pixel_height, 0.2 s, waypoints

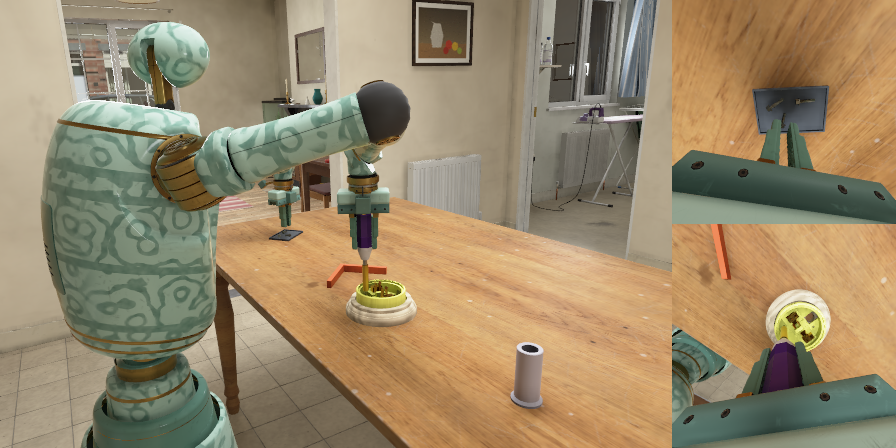R 52 326 1038, 0 100 0, 100 0 -8, 32. L -190 434 1648, 0 100 0, 62 0 78, 11. Base. Camera 486, -1 26 97, 100 4 0

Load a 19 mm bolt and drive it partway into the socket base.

R364242159500500500490 L285222052 B500500500
